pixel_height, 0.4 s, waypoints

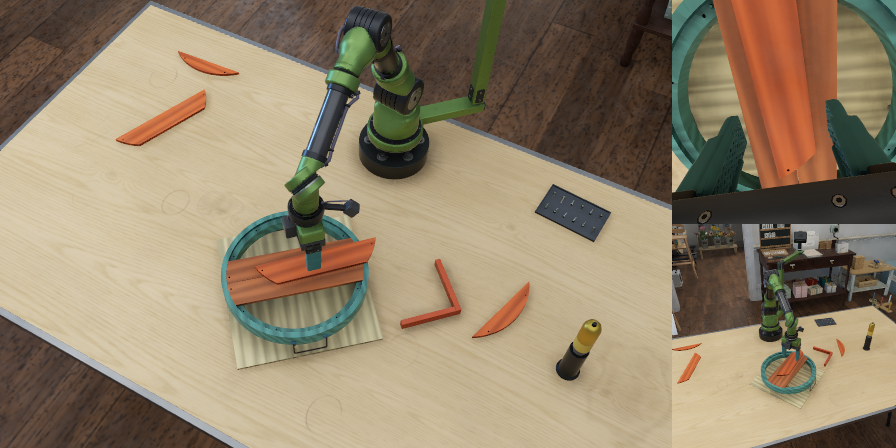R -63 1326 845, 0 100 0, 27 0 -96, 69. Camera 1468, 0 83 56, 100 1 0

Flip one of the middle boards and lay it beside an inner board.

R318259091
